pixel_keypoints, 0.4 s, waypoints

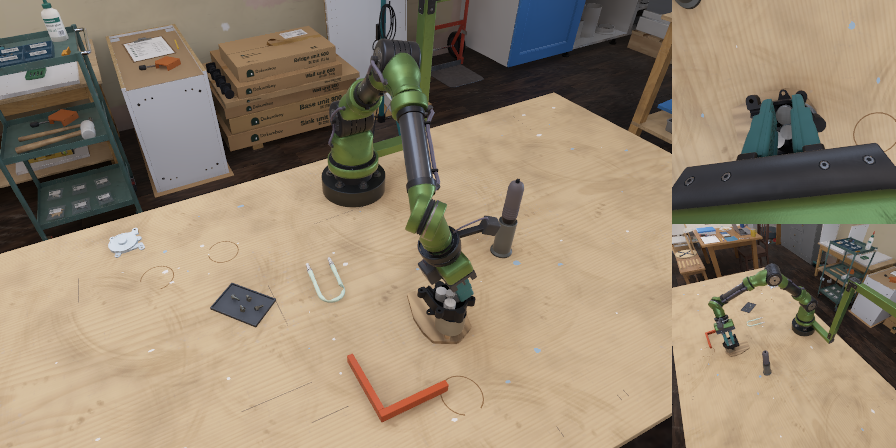R 229 117 898, 42 59 69, 37 59 -72, 20. Camera 783, -4 -76 -65

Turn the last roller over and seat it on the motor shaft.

R605540502615578508630609496
